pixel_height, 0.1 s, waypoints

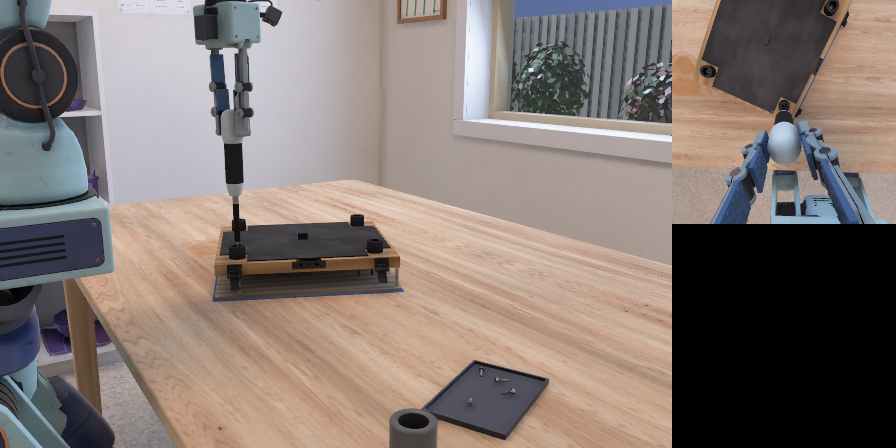R -168 89 1073, 1 100 0, 74 -1 -68, 36. Base. Camera 375, 0 24 97, 100 1 0

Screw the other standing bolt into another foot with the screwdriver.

R232124281501502500490 B500500500
